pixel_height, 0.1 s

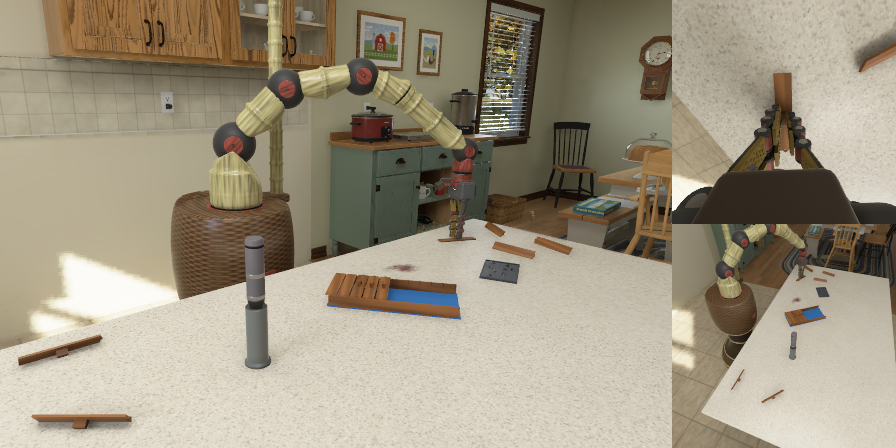R 422 447 1531, 0 100 -1, 28 -1 -96, 7. Base. Camera 474, 0 27 96, 100 -2 0

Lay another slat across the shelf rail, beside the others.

R457231029500500500498
